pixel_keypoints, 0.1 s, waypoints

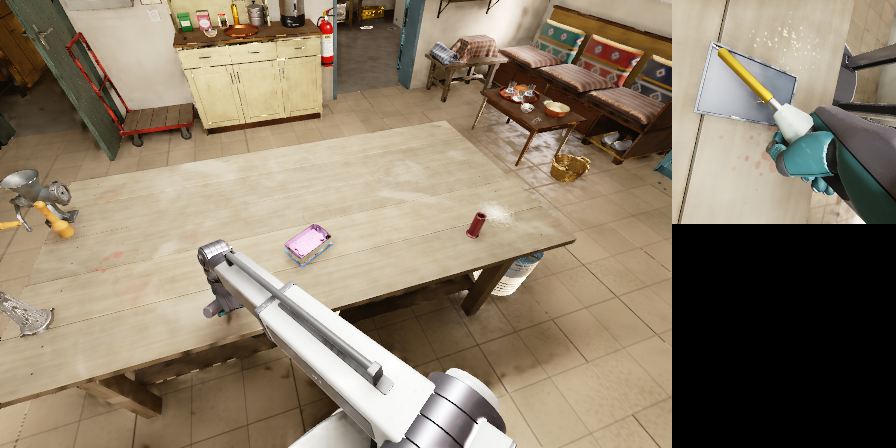R -369 261 953, -64 59 50, 75 62 23, 0, tips 37 66 102, 19 31 75, 5 29 74, -8 25 72, -21 27 72. Base. Camera 904, 0 -68 -73

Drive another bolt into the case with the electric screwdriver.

R401593501381618500386623500t497509495i499500478m500500491r500502480l504500474 B500501500
